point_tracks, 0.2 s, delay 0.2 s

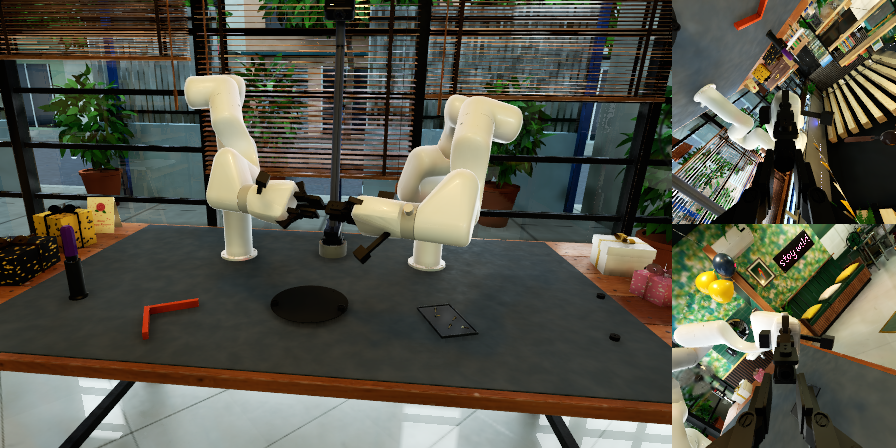R -58 -39 921, 90 13 -41, -31 85 -42, 25. L 7 -27 893, -91 -13 40, -29 -50 -82, 20. Camera 528, 2 -96 -29
0: (265.5, 200.0, 0.970)
1: (312.8, 197.6, 0.930)
2: (306.1, 214.0, 0.911)
10: (390.3, 217.5, 0.844)
11: (335.5, 205.9, 0.876)
12: (340.6, 215.2, 0.909)

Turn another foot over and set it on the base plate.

0: (269.0, 201.2, 0.965)
1: (316.7, 198.8, 0.926)
2: (310.0, 215.3, 0.907)
10: (390.3, 217.5, 0.844)
11: (336.8, 208.2, 0.884)
12: (339.4, 213.0, 0.901)
